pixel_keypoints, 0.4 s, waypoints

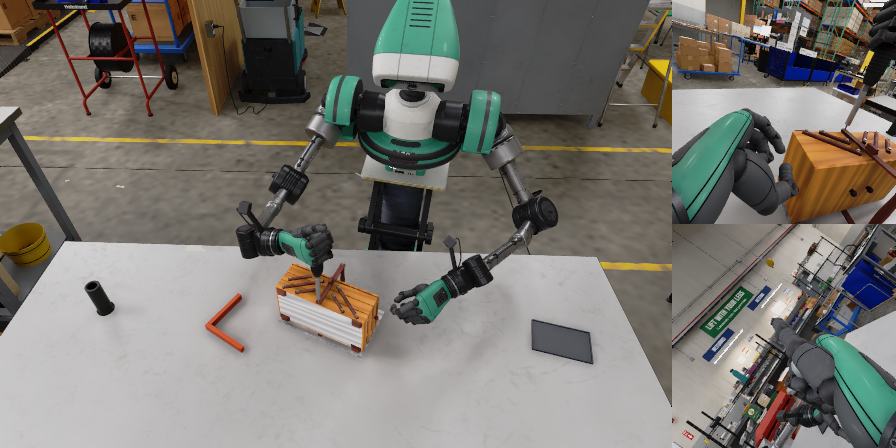R 8 6 967, 91 -40 12, 34 53 -78, 0, tips 67 94 80, 22 33 67, 5 30 59, -11 28 54, -27 33 65. L 138 198 1100, -81 27 53, 39 -43 81, 5, tips 17 -33 107, 18 -62 108, 6 -44 74, -10 -41 66, -21 -39 59. Base. Camera 1053, -1 -73 -69

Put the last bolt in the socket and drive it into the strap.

R452538499501500499504508500t497501500i501501496m500503498r500501496l500501496 L600606500556616497553623503t500500500i500500500m500500500r500500500l500500499 B500500500
